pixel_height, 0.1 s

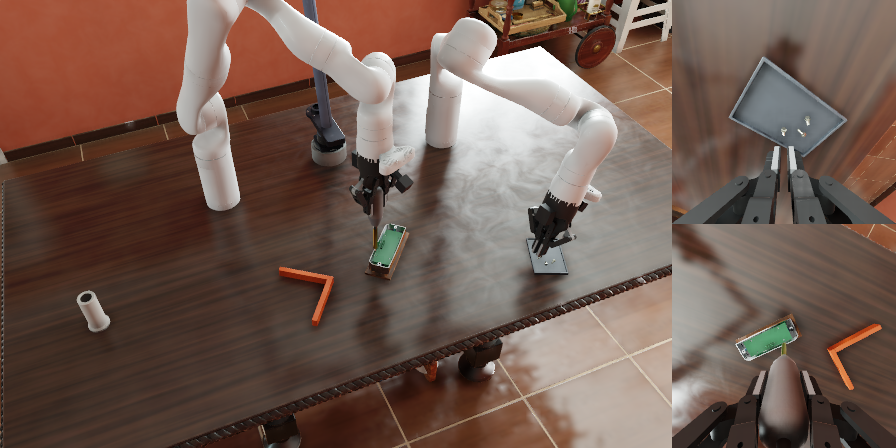R 46 935 1013, 1 100 -1, -72 0 -69, 35. L 432 1080 1003, -22 97 -14, 55 0 -84, 7. Camera 1132, -3 70 71, 100 4 0

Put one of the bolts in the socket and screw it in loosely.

R375202195500500500490 L540244052500500500501
